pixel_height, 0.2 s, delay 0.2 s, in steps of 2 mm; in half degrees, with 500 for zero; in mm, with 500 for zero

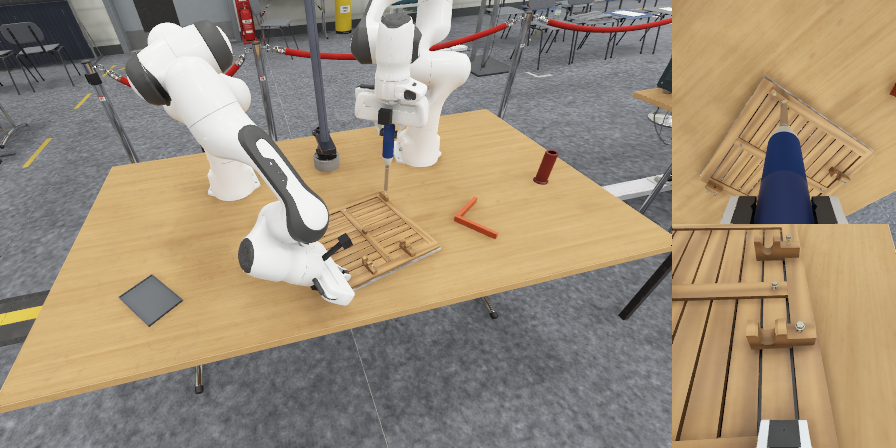R -11 674 579, 71 63 33, 43 -1 -90, 0. L 129 447 904, 0 100 0, 90 0 -45, 33. Camera 1467, -3 65 76, 100 5 0

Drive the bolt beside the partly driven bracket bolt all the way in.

R343275393501500501501 L388135505500500500467
